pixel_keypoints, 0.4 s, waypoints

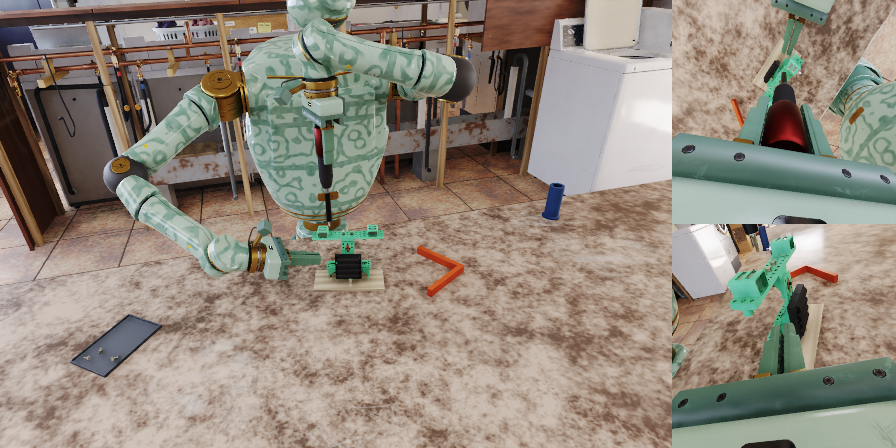R -48 79 999, 93 5 37, 31 45 -84, 3. L -23 -142 898, 5 88 48, -38 -43 82, 36. Base. Camera 1392, -5 -87 -49

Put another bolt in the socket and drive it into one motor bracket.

R443548519489547530493557526 L486324520488408504492412538 B500500500
